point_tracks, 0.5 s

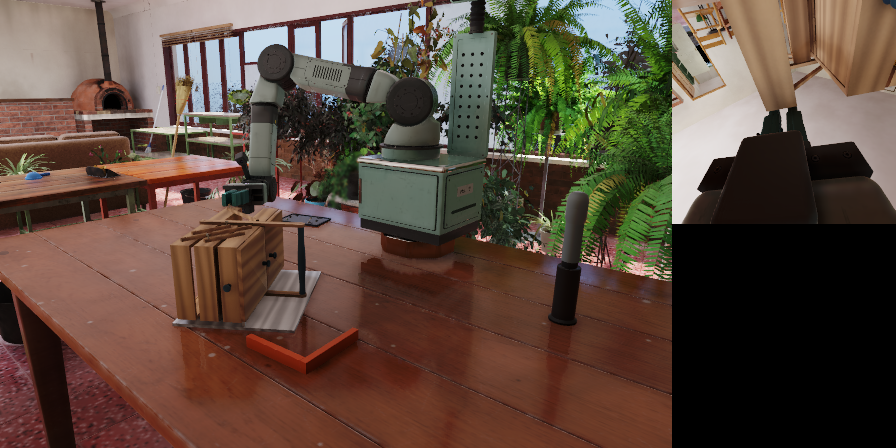R -234 -54 1065, -15 18 -97, 99 0 -15, 12. Camera 1165, -1 -96 -27
0: (247.4, 192.2, 1.182)
1: (222.9, 198.6, 1.068)
2: (236.7, 198.5, 1.063)

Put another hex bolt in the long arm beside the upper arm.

0: (247.9, 184.2, 1.189)
1: (223.6, 191.2, 1.075)
2: (237.4, 191.2, 1.071)
